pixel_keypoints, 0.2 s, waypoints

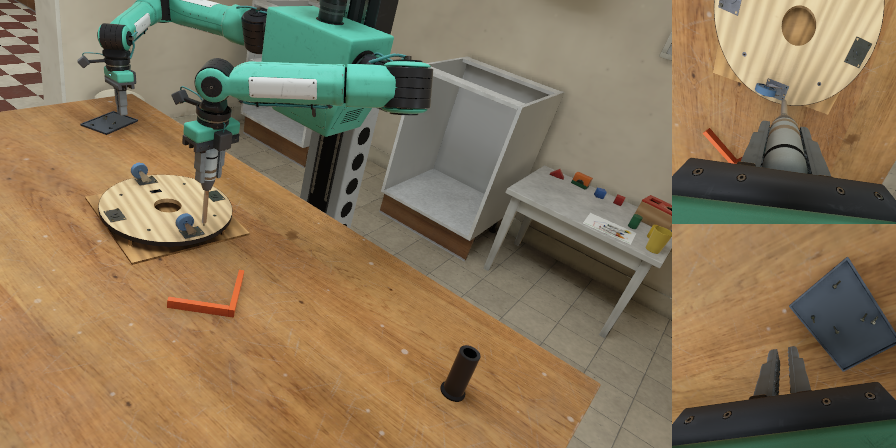R -639 -340 1605, -8 89 45, -64 -39 66, 12. L -274 -108 1155, -20 82 53, 64 -30 71, 35. Base. Camera 752, 19 -83 -52

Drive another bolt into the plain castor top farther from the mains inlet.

R277268514282329519276324516 L377347501377423490368426511 B500500500
